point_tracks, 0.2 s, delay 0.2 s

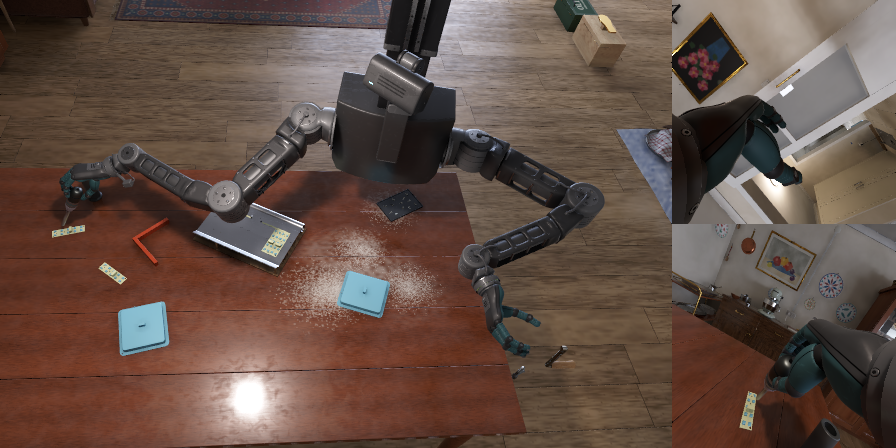R -804 -90 1538, -57 65 50, -78 -26 -57, 27, tips 15 27 124, 21 68 125, 4 70 124, -12 66 122. L 458 269 1184, 83 49 -27, 55 -65 53, 75, tips 15 -2 125, 21 -92 126, 4 -92 125, -12 -92 122. Base. Camera 1419, 8 -59 -80
0: (88.2, 166.6, 1.478)
1: (83.6, 196.2, 1.551)
2: (67.2, 191.8, 1.524)
3: (0.015, 0.027, 0.124)
4: (0.021, 0.068, 0.125)
5: (0.004, 0.070, 0.124)
6: (-0.012, 0.066, 0.122)
10: (481.3, 309.0, 1.217)
11: (533.9, 320.9, 1.209)
12: (520.2, 351.3, 1.159)
13: (0.015, -0.002, 0.125)
14: (0.021, -0.092, 0.126)
15: (0.004, -0.092, 0.125)
16: (-0.012, -0.092, 0.122)
base: (0.000, 0.000, 0.000)

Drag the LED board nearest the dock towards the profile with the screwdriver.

0: (86.9, 164.5, 1.483)
1: (79.6, 194.6, 1.547)
2: (68.4, 192.2, 1.527)
3: (0.018, 0.061, 0.110)
4: (0.019, 0.045, 0.117)
5: (0.005, 0.058, 0.120)
10: (481.1, 309.0, 1.216)
11: (533.6, 320.8, 1.209)
12: (519.9, 351.3, 1.159)
